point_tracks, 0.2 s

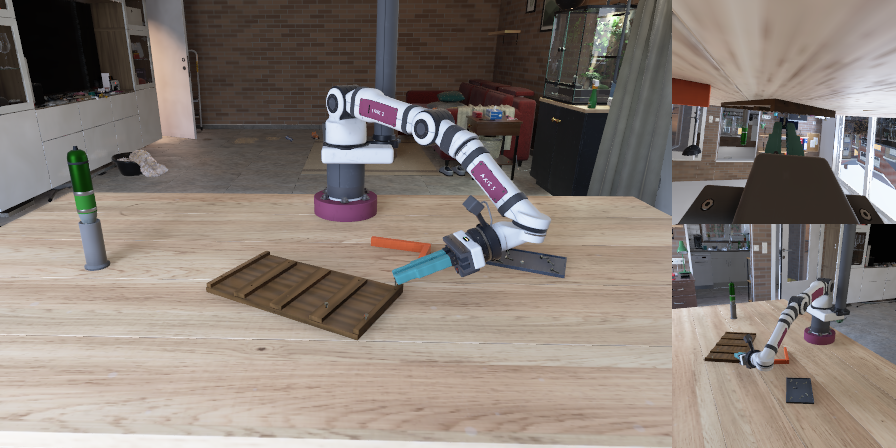R 113 89 832, -93 36 -3, 16 35 -93, 6. Camera 410, 0 -94 -34
0: (463.7, 249.6, 0.835)
1: (397.9, 271.0, 0.844)
2: (402.2, 277.7, 0.820)

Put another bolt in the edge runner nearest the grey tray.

0: (463.4, 250.3, 0.834)
1: (397.7, 271.8, 0.843)
2: (401.8, 278.3, 0.820)
